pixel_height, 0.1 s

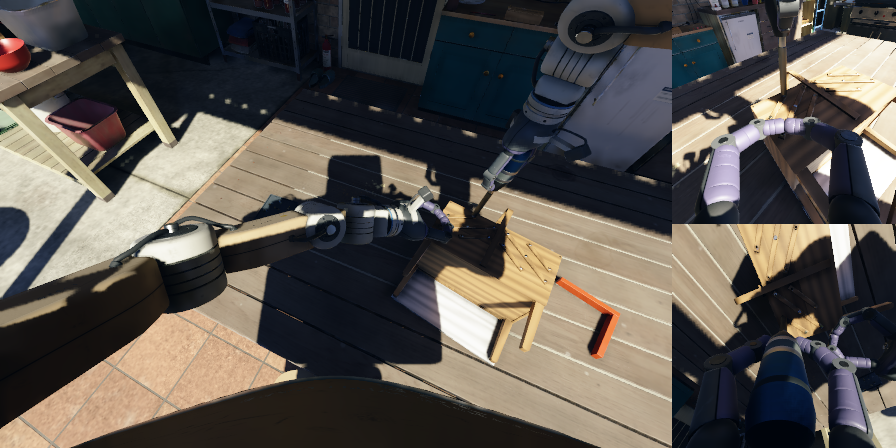R 320 407 386, 1 100 -1, -87 0 -50, 23, tips 0 -21 145, 0 18 145. L 236 489 357, 87 38 32, 34 0 -94, 0, tips 0 7 129, 0 -5 130. Base. Head 0 55. Camera 677, 0 82 57, 100 0 0

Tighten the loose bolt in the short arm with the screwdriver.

R496182267500500500485t500521491i500470485 L445217188t500497498i500504498
